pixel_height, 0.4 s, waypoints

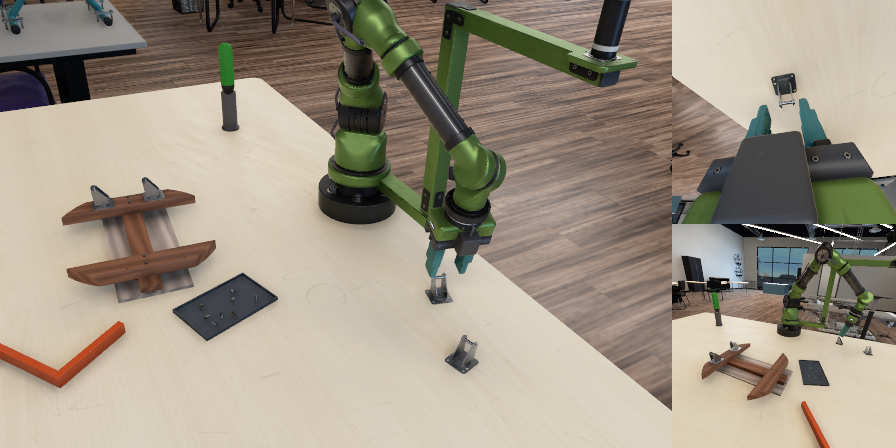R 207 604 833, -6 97 25, -97 0 -23, 42. Camera 674, 2 54 84, 100 -3 0

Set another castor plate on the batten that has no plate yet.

R439279034
